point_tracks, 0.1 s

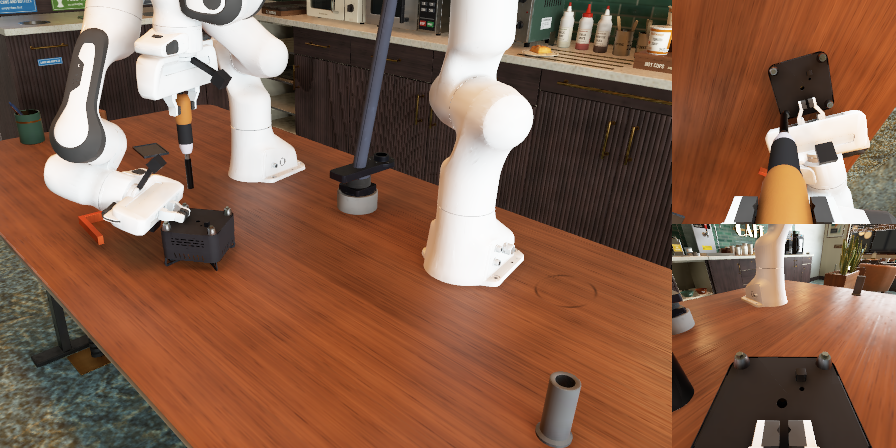R -316 -19 1228, 95 31 -4, -17 42 -89, 5. L -300 -230 1180, -5 89 45, -42 39 -82, 34. Camera 1368, 1 -90 -43
0: (124.8, 195.3, 1.233)
1: (182.5, 211.0, 1.240)
2: (177.5, 216.1, 1.217)
10: (177.6, 42.3, 1.126)
11: (172.9, 108.5, 1.158)
12: (190.3, 102.2, 1.202)

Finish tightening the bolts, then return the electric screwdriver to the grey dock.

0: (125.4, 196.9, 1.235)
1: (183.1, 212.7, 1.244)
2: (177.7, 218.3, 1.219)
10: (197.6, 38.8, 1.116)
11: (193.4, 105.3, 1.150)
12: (208.2, 99.8, 1.189)
